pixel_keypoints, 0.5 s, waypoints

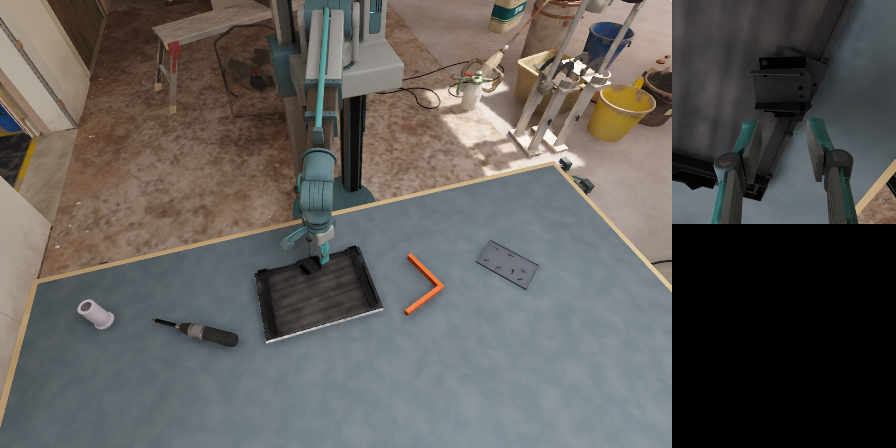R -48 78 1003, -2 62 79, -64 -61 46, 38. Base. Camera 909, -3 -61 -79

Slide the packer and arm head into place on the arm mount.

R480508519488557516475538516
